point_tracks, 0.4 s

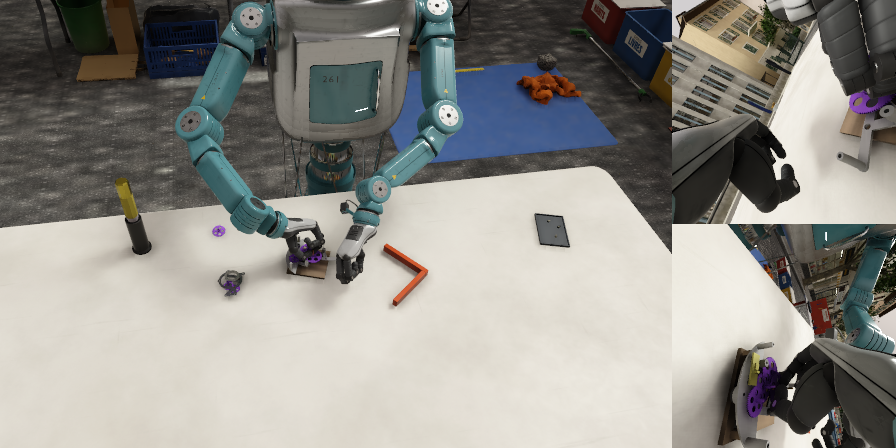R -53 79 1423, 38 82 43, 72 -55 42, 0, tips 18 38 106, 19 53 108, 6 44 67. L 38 137 1355, 8 94 33, 50 -33 80, 4, tips 18 -33 106, 18 -61 108, 7 -43 74. Base. Camera 1876, 4 -69 -72
0: (293.7, 214.8, 1.371)
1: (310.6, 257.0, 1.418)
2: (316.5, 252.3, 1.427)
3: (0.018, 0.038, 0.106)
4: (0.019, 0.053, 0.108)
5: (0.006, 0.044, 0.067)
10: (347.5, 233.6, 1.315)
11: (353.5, 278.8, 1.365)
12: (348.6, 282.9, 1.346)
13: (0.018, -0.033, 0.106)
14: (0.018, -0.061, 0.108)
15: (0.007, -0.043, 0.074)
base: (0.000, 0.000, 0.000)

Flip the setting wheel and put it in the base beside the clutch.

0: (293.7, 214.8, 1.371)
1: (310.0, 257.5, 1.417)
2: (317.3, 251.8, 1.428)
3: (0.017, 0.033, 0.106)
4: (0.018, 0.061, 0.108)
5: (0.006, 0.043, 0.072)
10: (347.6, 233.6, 1.315)
11: (353.6, 278.8, 1.365)
12: (348.7, 282.9, 1.345)
13: (0.018, -0.034, 0.106)
15: (0.006, -0.043, 0.073)
